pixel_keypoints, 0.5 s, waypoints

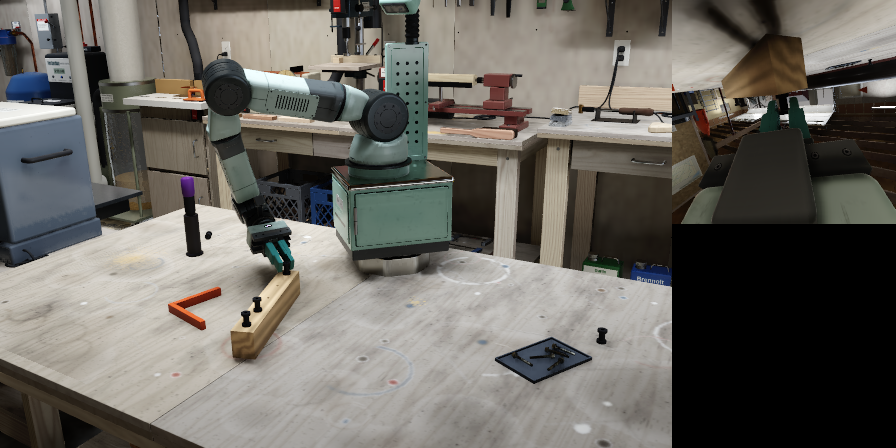R -116 89 1507, 43 60 -68, 89 -17 42, 17. Camera 627, -3 -95 -31

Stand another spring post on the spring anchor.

R429511501436562498458555503
